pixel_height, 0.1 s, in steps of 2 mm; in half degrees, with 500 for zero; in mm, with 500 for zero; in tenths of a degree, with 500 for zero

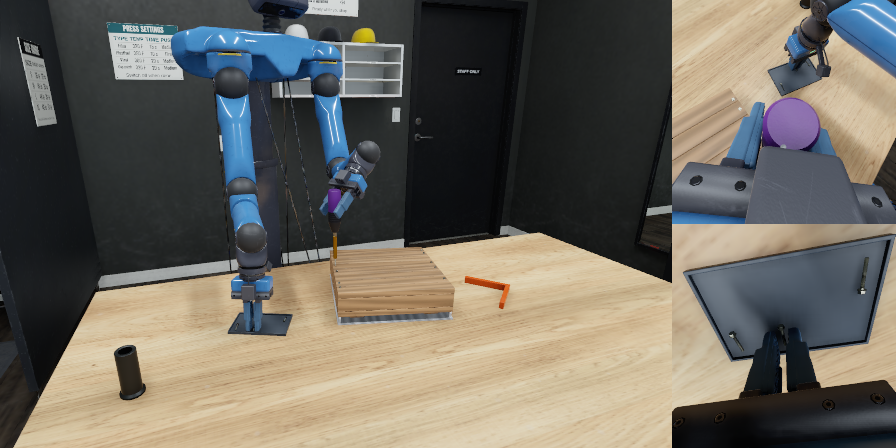R -212 540 882, -1 99 -17, 100 0 -5, 12. L -15 293 1066, -49 63 -60, -77 0 63, 41. Base. Camera 1317, 0 30 95, 100 1 0

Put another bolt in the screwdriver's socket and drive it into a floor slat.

R252324388500500500501 L330211511500500500490 B500500500
